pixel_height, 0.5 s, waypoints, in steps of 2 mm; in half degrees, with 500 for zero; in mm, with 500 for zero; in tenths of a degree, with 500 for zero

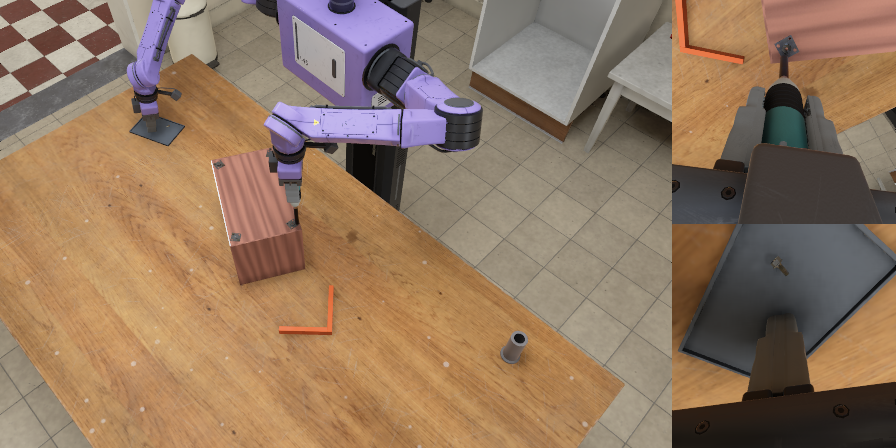R -590 1345 1354, -13 99 -5, 34 -1 -94, 0. L -99 1049 854, 0 100 0, 1 0 100, 31. Base. Camera 2122, 0 81 59, 100 0 0

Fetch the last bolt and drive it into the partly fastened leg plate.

R151126389500500500501 L292190536500500500469 B500500500
